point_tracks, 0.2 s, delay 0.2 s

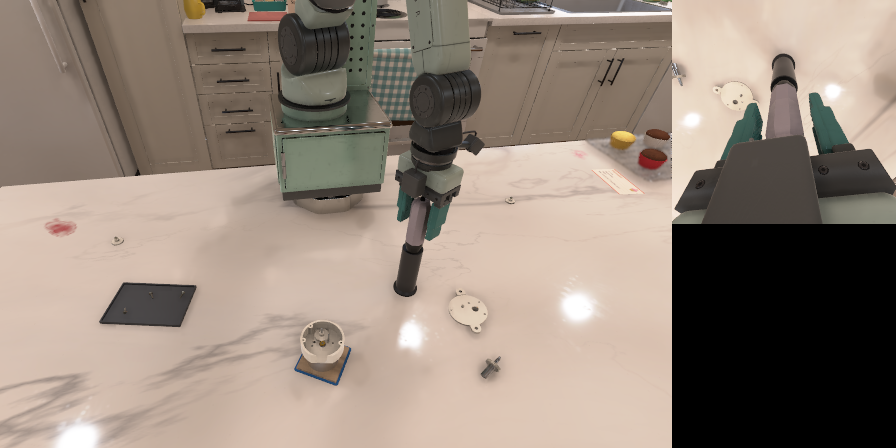R 145 -3 676, -2 77 63, -64 -50 58, 55. Camera 596, 2 -77 -63
0: (429.9, 161.5, 0.599)
1: (434.5, 232.1, 0.654)
2: (401.7, 210.9, 0.697)

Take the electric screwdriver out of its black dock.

0: (429.7, 162.1, 0.600)
1: (425.2, 226.6, 0.666)
2: (409.9, 216.7, 0.686)
